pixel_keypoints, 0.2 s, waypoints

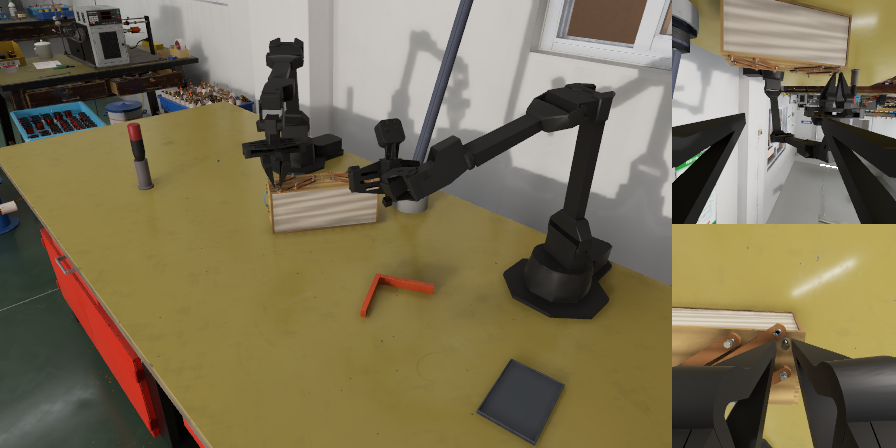R -148 -105 1208, 0 87 49, -95 16 -28, 13. L 62 -111 1041, -40 -20 90, -91 18 -36, 66. Camera 664, 1 -86 -50

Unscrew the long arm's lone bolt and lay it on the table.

R437368501448436501433438500 L555431500510426500545418500
